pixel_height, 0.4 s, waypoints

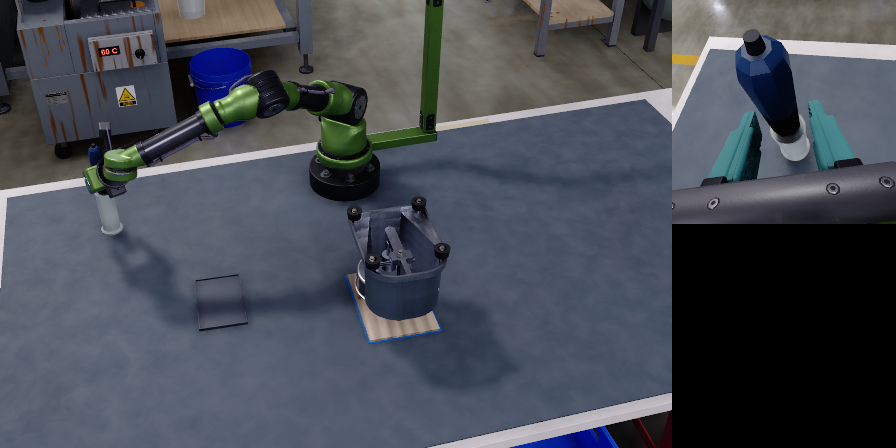R -519 1069 1510, -42 63 66, 84 0 54, 46. Camera 1209, -1 62 78, 100 2 0

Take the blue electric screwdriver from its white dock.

R100179139500500500460
